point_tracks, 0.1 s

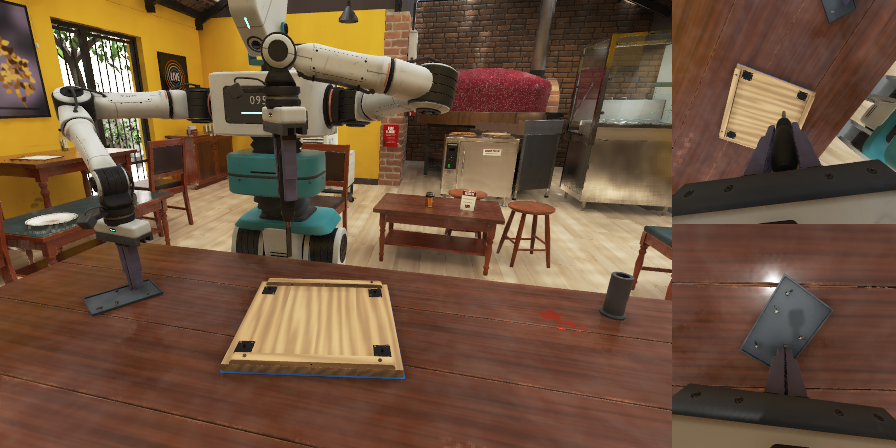R -493 146 907, 1 93 37, -93 -12 34, 2. L -99 -63 745, 1 95 32, -44 -28 86, 30. Base. Camera 440, 1 -95 -31
0: (124.0, 237.7, 0.863)
1: (138.2, 282.9, 0.904)
2: (131.7, 281.4, 0.911)
10: (282.9, 130.8, 0.707)
11: (282.5, 189.2, 0.767)
12: (290.5, 194.3, 0.724)
base: (0.000, 0.000, 0.000)

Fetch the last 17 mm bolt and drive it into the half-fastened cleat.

0: (123.6, 236.1, 0.862)
1: (138.0, 281.3, 0.903)
2: (132.0, 279.9, 0.910)
10: (279.5, 134.2, 0.709)
11: (281.8, 193.7, 0.755)
12: (284.9, 195.8, 0.738)
